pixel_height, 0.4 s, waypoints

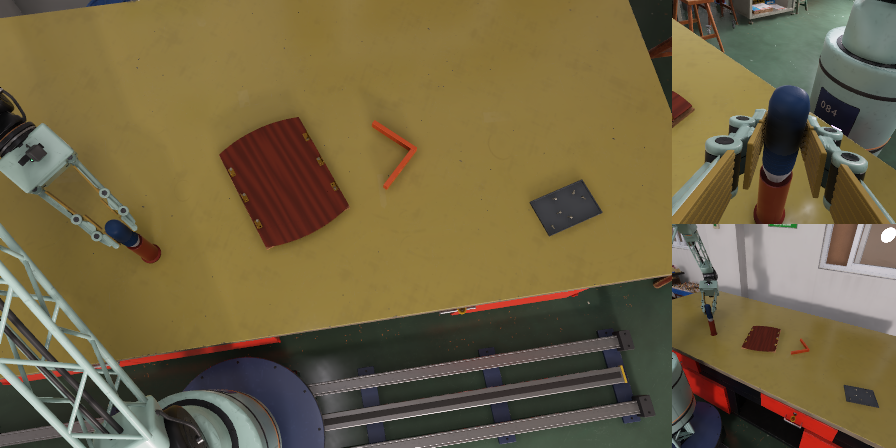R -456 1050 314, 67 47 -58, -66 0 -75, 36. Base. Camera 1235, -1 95 30, 100 1 0

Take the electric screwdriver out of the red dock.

R116228195499500500490 B500500500
